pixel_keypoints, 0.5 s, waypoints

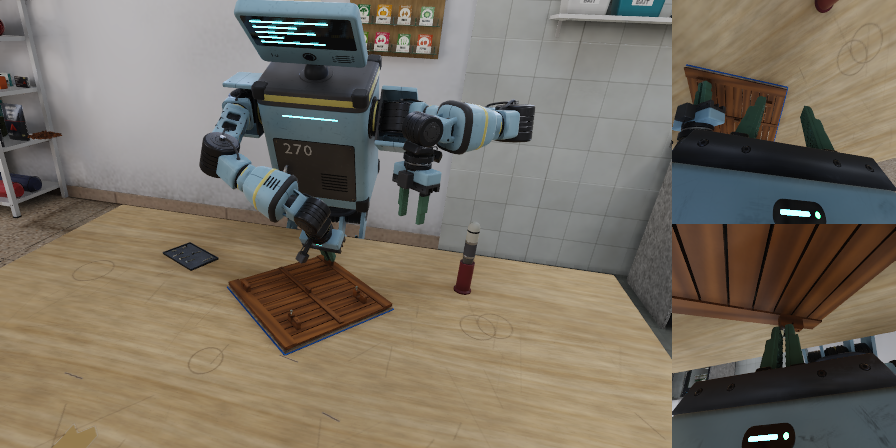R -17 93 1239, 20 54 82, -93 -16 33, 6. L 183 -22 1048, -5 91 40, 58 36 -74, 50. Base. Camera 646, 4 -91 -41

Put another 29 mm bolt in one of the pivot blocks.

R484515501495549502490547500 B500500500
